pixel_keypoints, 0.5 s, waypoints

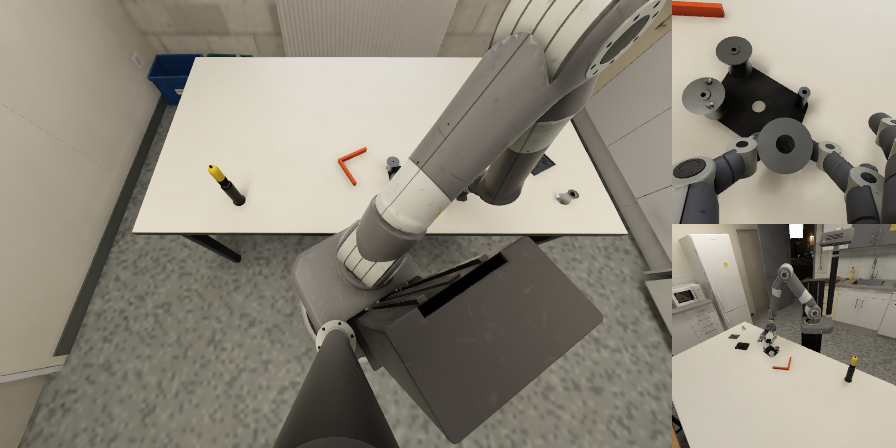R 347 -165 821, -23 -24 94, 91 -40 12, 26, tips 0 -26 175, 30 94 176, 0 23 178, -30 95 176. Base. Head -30 68. Camera 764, 0 -37 -93

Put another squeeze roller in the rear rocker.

R615438515589437514595432512t500520493i500500500m500471487r500500500 B500500500
